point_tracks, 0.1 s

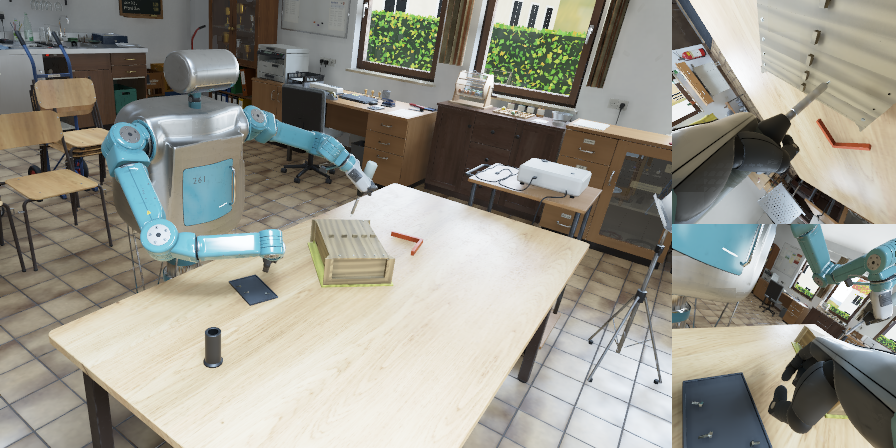R -204 131 1535, -25 73 64, 30 -57 77, 3, tips 18 34 106, 18 60 108, 7 44 74. L 134 -131 1764, 58 14 80, -45 -77 46, 0, tips 37 -65 102, 19 -34 72, 5 -34 71. Base. Camera 841, 10 -91 -40
0: (275.2, 237.7, 1.459)
1: (267.1, 267.8, 1.526)
2: (270.1, 263.1, 1.544)
3: (0.018, 0.034, 0.106)
4: (0.018, 0.060, 0.108)
5: (0.007, 0.044, 0.074)
10: (354.2, 179.0, 1.668)
11: (371.4, 184.0, 1.769)
12: (374.2, 188.2, 1.759)
13: (0.037, -0.065, 0.102)
14: (0.019, -0.034, 0.072)
15: (0.005, -0.034, 0.071)
base: (0.000, 0.000, 0.000)

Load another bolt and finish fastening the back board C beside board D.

0: (266.3, 241.6, 1.465)
1: (258.6, 275.7, 1.515)
2: (260.2, 271.2, 1.535)
3: (0.018, 0.034, 0.107)
10: (360.1, 178.6, 1.709)
11: (372.8, 183.1, 1.818)
12: (375.8, 187.1, 1.810)
13: (0.034, -0.069, 0.100)
14: (0.022, -0.044, 0.056)
15: (0.006, -0.042, 0.055)
